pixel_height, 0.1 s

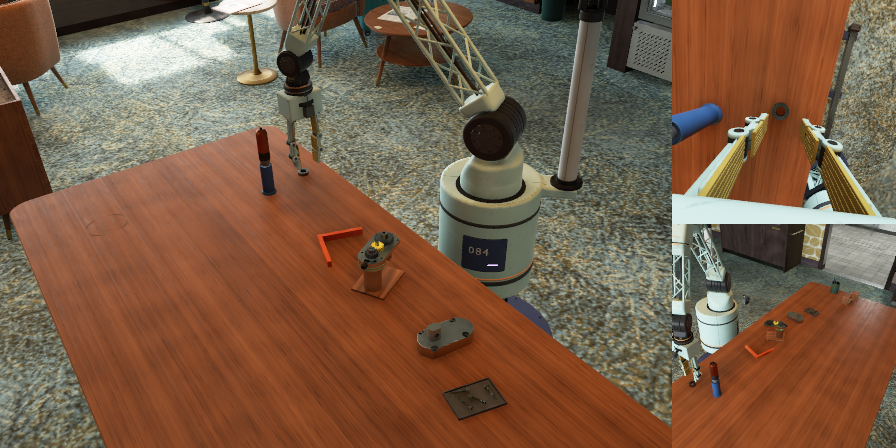R -163 1097 1978, 2 100 -1, 84 -1 55, 60. Base. Camera 1161, -3 57 82, 100 6 0

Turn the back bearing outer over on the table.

R302159053501502502500
